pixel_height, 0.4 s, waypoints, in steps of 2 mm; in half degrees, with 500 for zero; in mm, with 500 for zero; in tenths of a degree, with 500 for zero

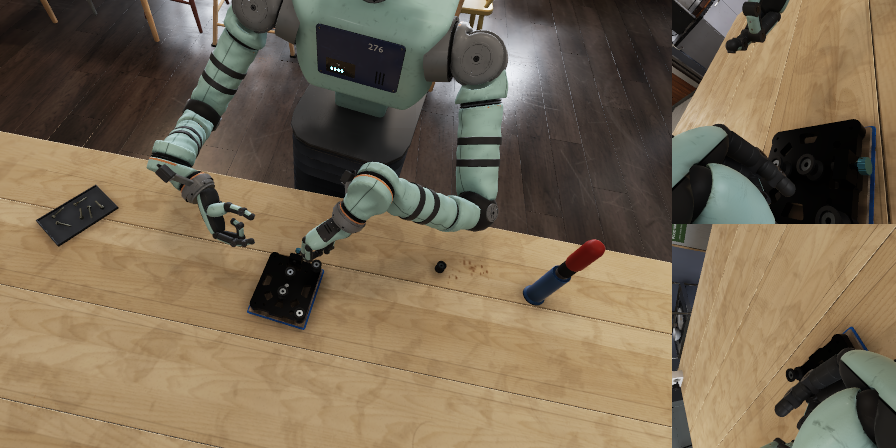R -116 610 378, 93 -21 -32, -2 80 -60, 21, tips 13 16 104, 13 63 106, 5 36 62. L 14 699 378, 0 100 1, 86 -1 51, 16, tips 12 -19 105, 13 -59 106, 5 -37 62. Base. Camera 1554, 6 84 54, 100 -7 0

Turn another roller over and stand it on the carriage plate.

R248228472500500500501t500500500i500500500m500500499 L318251427500504500502t501502500i500498500m500500500 B500500500
